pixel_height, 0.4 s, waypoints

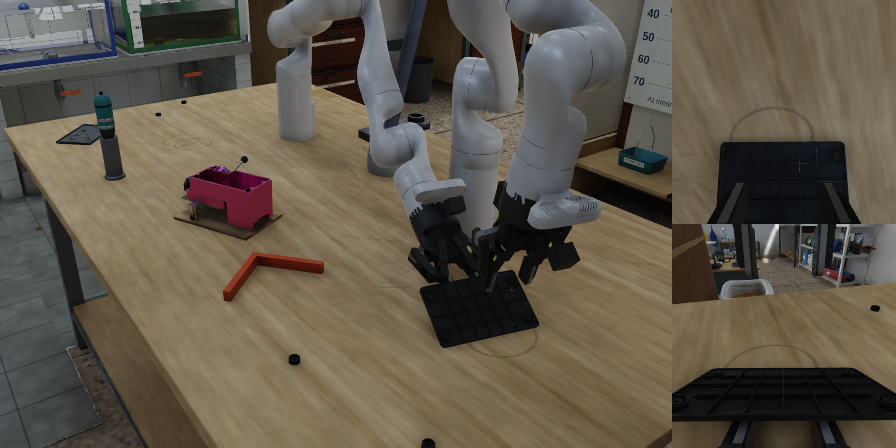R 201 549 860, 28 45 -85, -95 0 -32, 39. L 236 460 753, -7 98 19, -95 0 -32, 52. Camera 586, 0 46 89, 100 0 0

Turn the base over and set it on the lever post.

R463284037 L486305042498499499501
